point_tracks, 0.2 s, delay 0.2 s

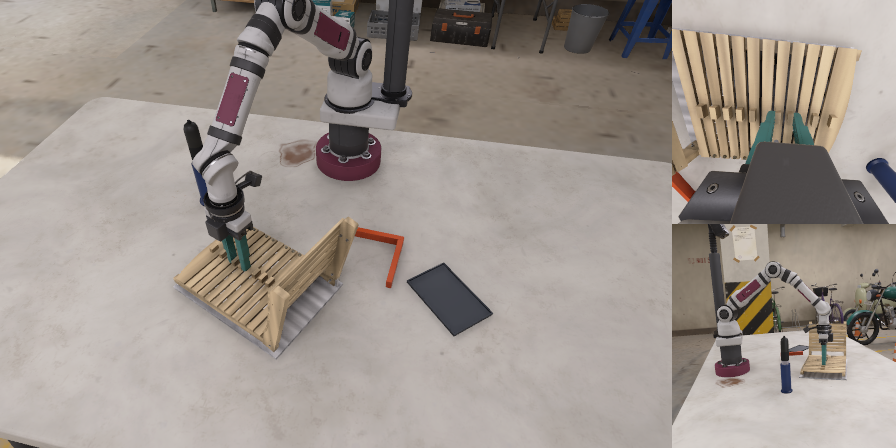R -193 73 943, 1 70 71, -81 -41 42, 25. Camera 765, -1 -71 -70
0: (227.7, 216.4, 0.858)
1: (246.2, 264.4, 0.934)
2: (229.8, 254.5, 0.953)

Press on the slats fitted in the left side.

0: (227.6, 216.3, 0.858)
1: (245.5, 264.1, 0.934)
2: (230.2, 254.7, 0.952)
